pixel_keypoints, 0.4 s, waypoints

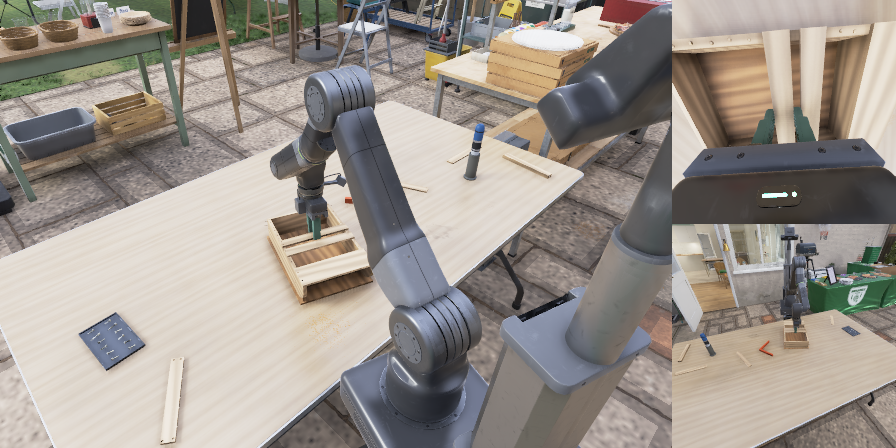R -61 23 1277, 4 85 53, 41 47 -78, 27. Base. Camera 1645, 0 -79 -61

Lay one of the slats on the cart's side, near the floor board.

R475455500474503503482519496
